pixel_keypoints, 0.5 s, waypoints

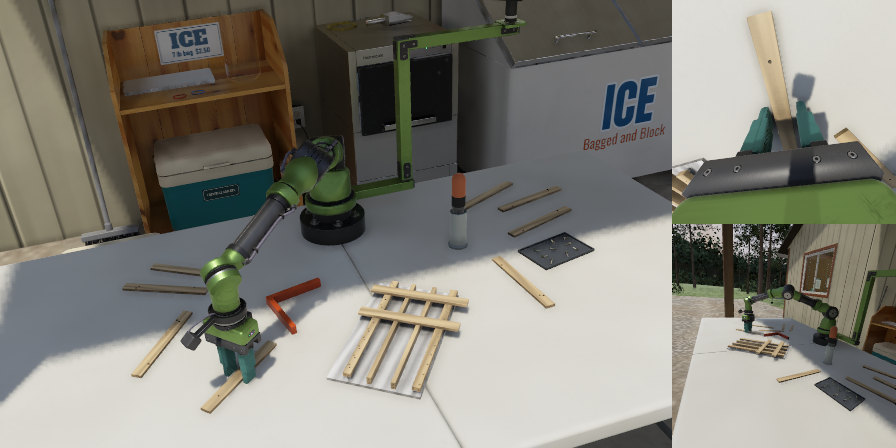R -185 281 1270, 8 87 49, -86 -19 48, 35. Camera 1622, -8 -87 -49

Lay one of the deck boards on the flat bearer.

R394642498414722499393711497
